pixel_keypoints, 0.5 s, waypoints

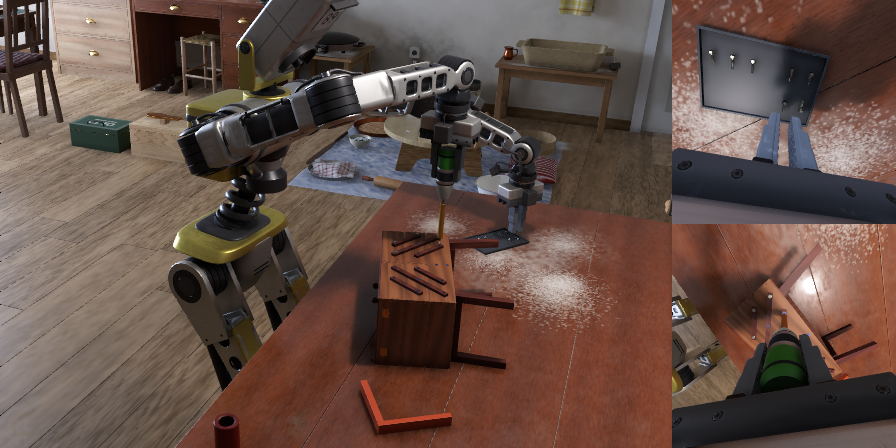R 225 -103 1611, -2 91 42, 86 23 -45, 37. L 464 8 2032, -2 91 42, 87 -18 45, 12. Base. Camera 885, 2 -91 -41

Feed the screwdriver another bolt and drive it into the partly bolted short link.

R613342502604424497612428507 L683439500682502500673505500 B499500500
